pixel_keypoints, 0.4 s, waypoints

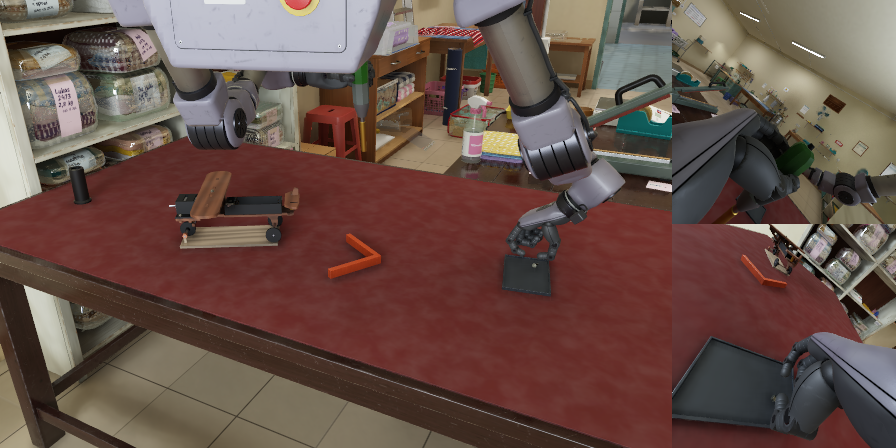R 429 74 1252, 1 90 43, -81 -25 53, 12, tips 15 27 108, 23 65 109, 5 44 74, -11 40 66, -27 38 59. L 48 -313 1191, 53 47 -70, -84 40 -36, 27, tips 15 -25 124, 22 -67 125, 5 -67 125, -12 -66 122, -31 -62 110. Base. Camera 1391, -1 -90 -43

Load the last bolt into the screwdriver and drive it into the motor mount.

R705471500702548501693542499t501509497i500492497m500500497r500500497l500500497 L492253500515279502528272498t505467488i499519494m500510497r498503500l500501500 B500500500
